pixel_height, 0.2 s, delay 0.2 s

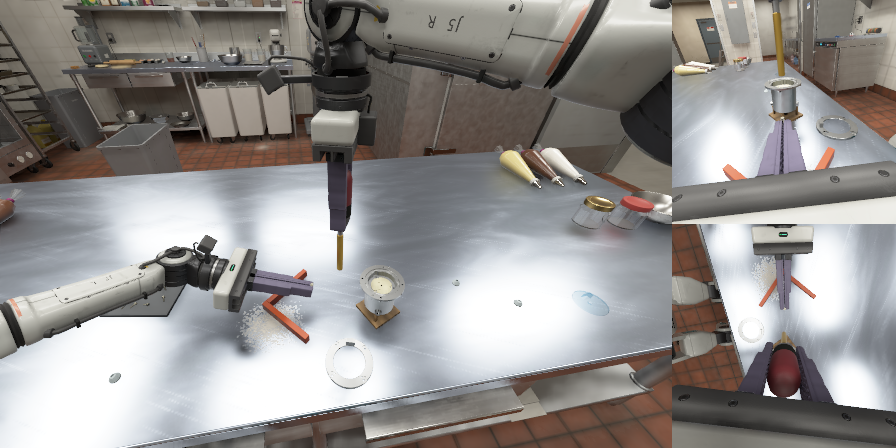R 7 242 341, 0 100 0, 18 0 98, 36. L -61 433 343, 97 25 0, 1 -7 -100, 2. Base. Head 0 37. Camera 502, 0 61 79, 100 0 0

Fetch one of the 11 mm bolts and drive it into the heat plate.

R339213261500500500490 L328290065507501494498
